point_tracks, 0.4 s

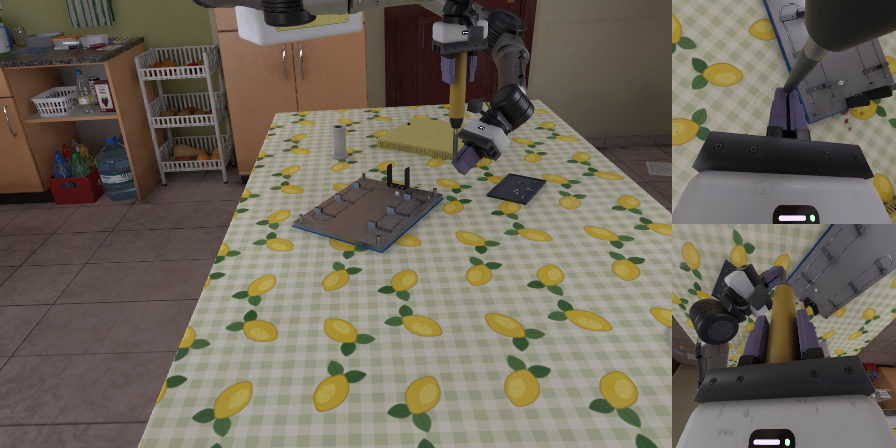R 247 -301 1095, 6 88 47, -96 17 -20, 31. L 276 -130 1194, -65 76 -2, -48 -39 79, 2. Base. Camera 571, -6 -88 -47
0: (459.8, 11.2, 1.039)
1: (468.7, 72.9, 1.100)
2: (445.3, 75.9, 1.090)
10: (495.3, 123.1, 1.196)
11: (457.0, 162.7, 1.202)
12: (463.4, 165.7, 1.185)
base: (0.000, 0.000, 0.000)

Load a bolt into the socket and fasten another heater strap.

0: (459.8, 10.4, 1.037)
1: (461.7, 73.0, 1.096)
2: (452.6, 74.2, 1.092)
10: (494.9, 123.1, 1.195)
11: (455.3, 162.2, 1.205)
12: (464.4, 166.4, 1.181)
